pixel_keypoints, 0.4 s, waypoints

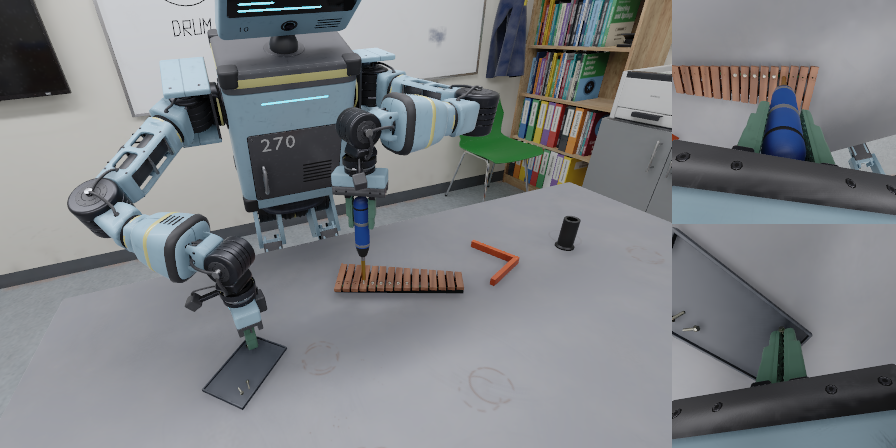R -179 248 750, 7 87 49, -45 -41 79, 3. L 57 -5 786, 7 87 49, -96 -8 27, 34. Base. Camera 585, -7 -87 -49

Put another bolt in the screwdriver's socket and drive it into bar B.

R405608501417676504415668497 L523419499516494497533496502 B500500500
